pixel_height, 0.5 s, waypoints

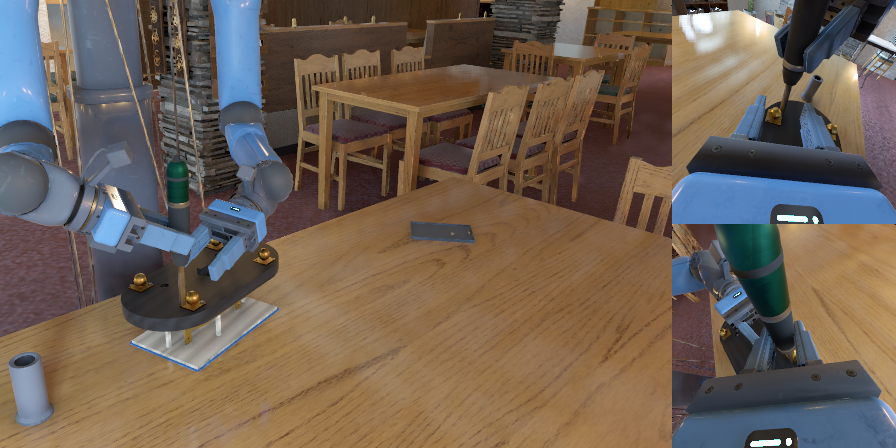R -210 355 791, 75 49 44, 47 8 -88, 29. L -194 416 832, -41 32 -86, -91 -8 41, 50. Base. Camera 573, 1 38 92, 100 -3 0

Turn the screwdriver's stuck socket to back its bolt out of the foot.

R179236218500501500490 L199262158500500500500 B500500500
